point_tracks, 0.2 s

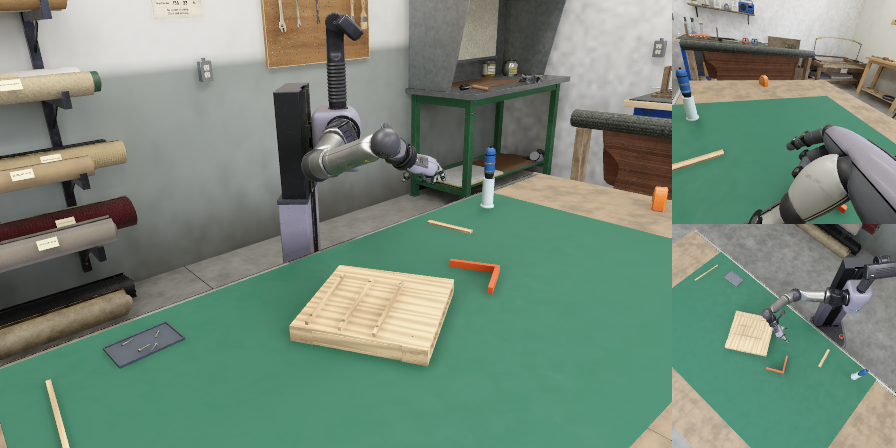R 227 -116 1357, 9 46 88, 100 -1 -10, 61, tips 13 -10 103, 13 89 103, 5 37 63, -9 34 56. Base. Camera 654, -4 -93 -37
0: (425.5, 150.8, 1.252)
1: (407.1, 178.3, 1.361)
2: (438.7, 177.6, 1.353)
3: (0.013, -0.010, 0.103)
4: (0.013, 0.089, 0.103)
5: (0.005, 0.037, 0.063)
6: (-0.009, 0.034, 0.056)
base: (0.000, 0.000, 0.000)

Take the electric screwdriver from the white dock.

0: (441.6, 148.1, 1.294)
1: (420.2, 168.4, 1.410)
2: (450.5, 167.1, 1.406)
3: (0.013, -0.009, 0.104)
